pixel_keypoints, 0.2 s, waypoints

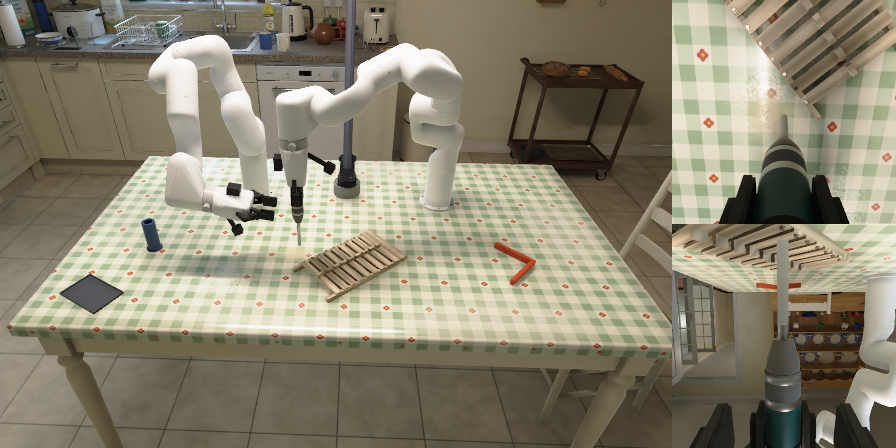R -192 -45 1307, 98 15 10, 0 -57 82, 62. L -108 -82 1281, 1 82 57, 0 57 -82, 34. Camera 891, 1 -82 -57

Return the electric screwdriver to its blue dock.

R390465500430487500434463500 L454398502456459513456453491
